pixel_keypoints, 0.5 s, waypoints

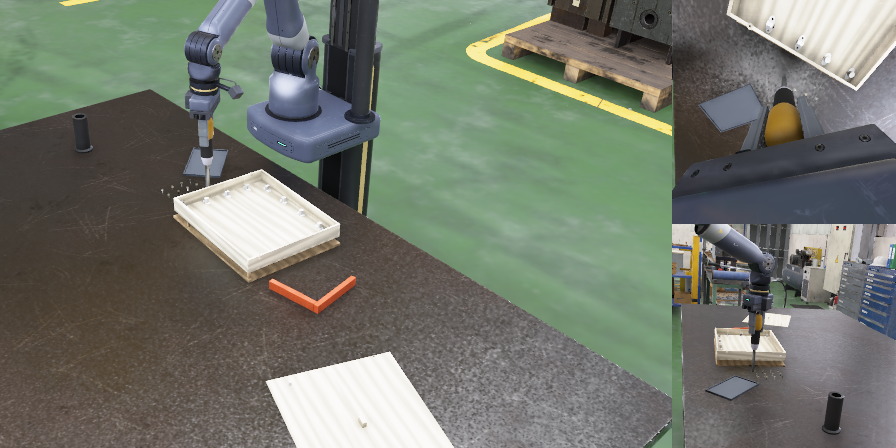R -312 -209 1989, -5 84 54, -11 53 -84, 36. Base. Camera 1062, 5 -84 -54

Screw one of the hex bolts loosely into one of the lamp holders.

R366290496369357489367362504 B500500500
